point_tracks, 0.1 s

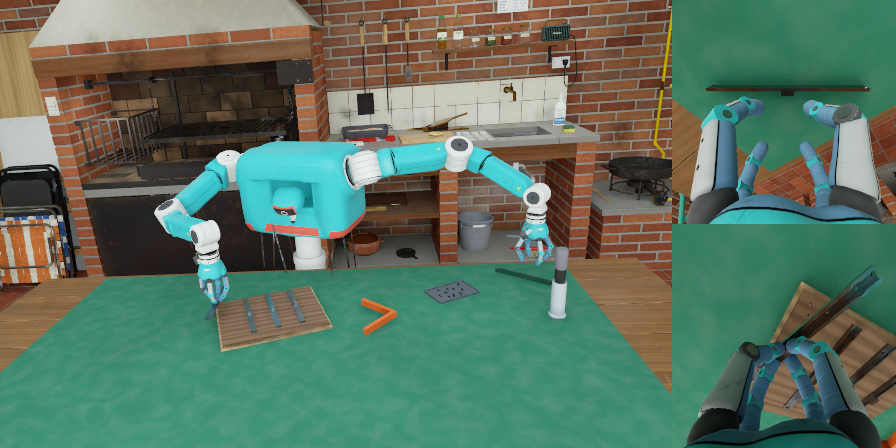R -369 228 1586, 8 94 34, 100 -6 -7, 5, tips 0 -8 122, 12 0 124, 0 10 123, -14 0 123. L 651 110 1689, 7 94 33, -100 8 -1, 59, tips 0 37 123, 37 0 123, 0 -36 123, -37 0 123. Base. Camera 1543, -7 -94 -33
0: (209.4, 261.4, 1.545)
1: (211.9, 296.9, 1.587)
2: (219.7, 296.5, 1.585)
3: (0.000, -0.008, 0.122)
4: (0.012, 0.000, 0.124)
5: (0.000, 0.010, 0.123)
6: (-0.014, 0.000, 0.123)
10: (534.4, 222.1, 1.649)
11: (520.4, 257.4, 1.688)
12: (544.3, 255.5, 1.689)
13: (0.000, 0.037, 0.123)
14: (0.037, 0.000, 0.123)
15: (0.000, -0.036, 0.123)
16: (-0.037, 0.000, 0.123)
base: (0.000, 0.000, 0.000)

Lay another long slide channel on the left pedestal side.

0: (215.0, 266.0, 1.514)
1: (217.9, 302.5, 1.553)
2: (224.6, 301.5, 1.556)
3: (0.000, -0.004, 0.120)
4: (0.002, 0.002, 0.118)
5: (0.000, 0.005, 0.121)
6: (-0.003, 0.001, 0.118)
10: (534.4, 222.2, 1.649)
11: (520.4, 257.4, 1.688)
12: (544.3, 255.5, 1.689)
13: (0.000, 0.036, 0.123)
